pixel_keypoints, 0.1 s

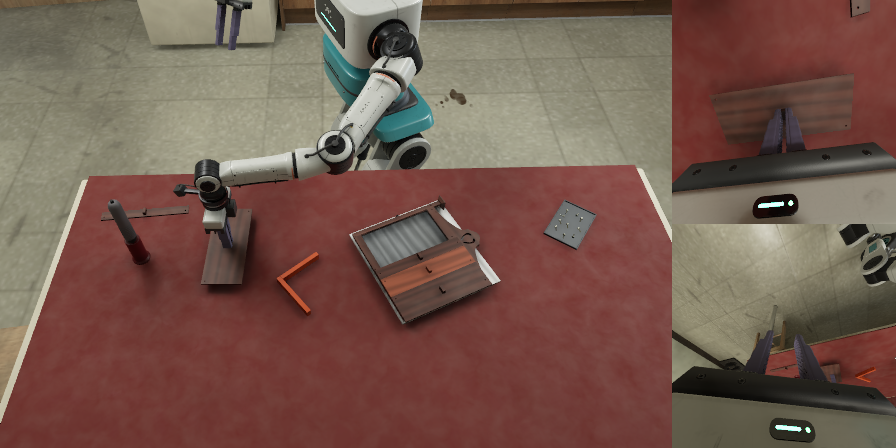R -341 -558 1696, -21 84 50, 85 41 -34, 40. L -292 47 1477, 2 61 79, 2 -79 61, 7. Base. Camera 1235, -2 -61 -79

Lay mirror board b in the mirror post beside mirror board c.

R394170500 L381474487390511486390520489 B500500500
